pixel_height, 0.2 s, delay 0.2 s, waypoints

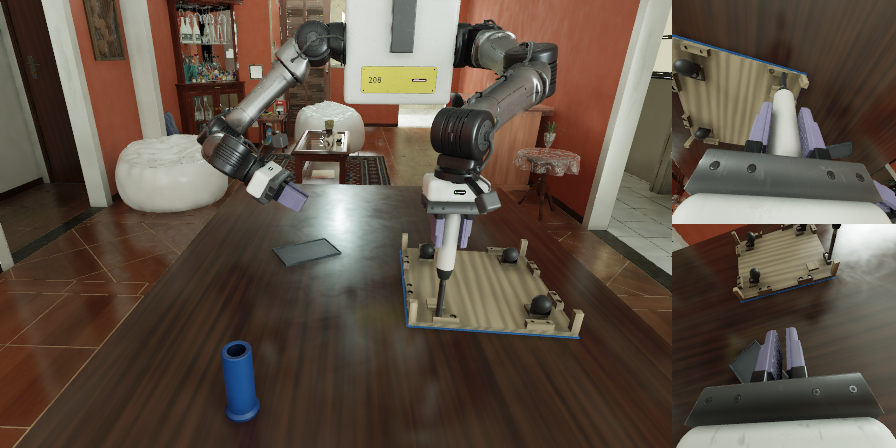R -77 295 826, 84 51 -17, -19 0 -98, 9. L 192 285 624, -1 100 -3, -100 -1 1, 30. Base. Camera 466, 0 39 92, 100 -1 0

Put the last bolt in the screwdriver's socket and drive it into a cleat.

R298200171500502500501 L448236180499500500471 B500500500
